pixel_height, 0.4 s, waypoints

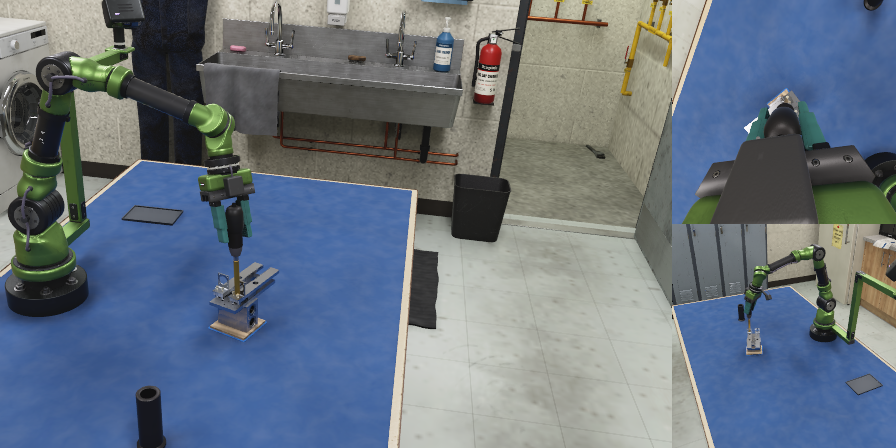R -163 591 1192, 20 95 -25, -83 3 -56, 40. Camera 832, 3 42 91, 100 -6 0

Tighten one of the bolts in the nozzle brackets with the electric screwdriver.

R233234238501500502460
